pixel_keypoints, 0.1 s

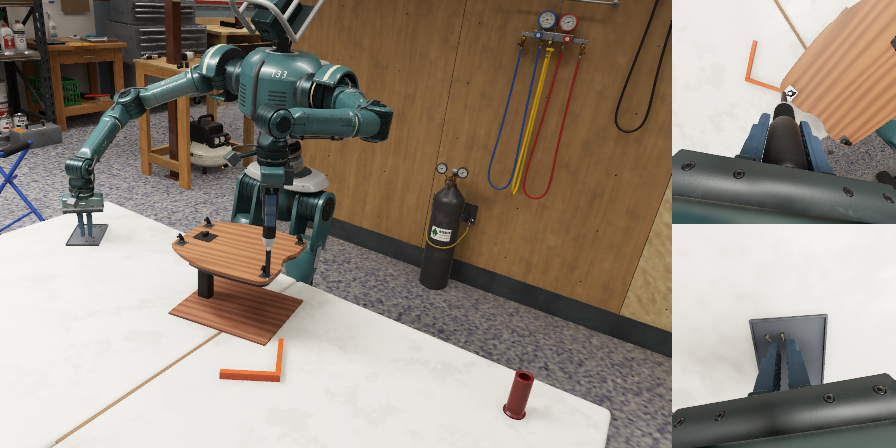R -773 24 1648, -9 91 41, -94 5 -33, 10. L -142 -16 1146, -9 91 40, -13 -41 90, 35. Base. Camera 808, 10 -91 -41

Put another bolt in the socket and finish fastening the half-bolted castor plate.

R247463503259515504244516502 L437412502433485497434496508 B500500500
